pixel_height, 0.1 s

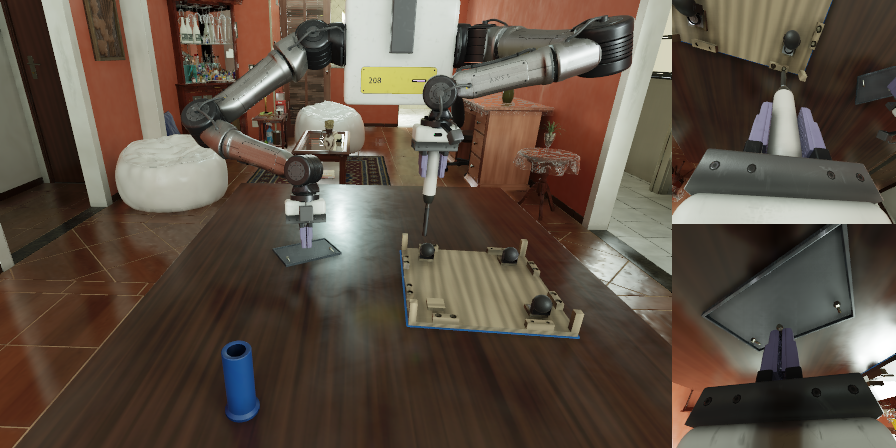R -69 427 901, 3 97 -23, 99 0 13, 2. L 223 252 921, -1 100 -3, -100 -1 1, 30. Base. Camera 466, 0 39 92, 100 -1 0

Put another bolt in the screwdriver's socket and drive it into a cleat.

R305239043500500500498 L430169214500500500471 B500500500
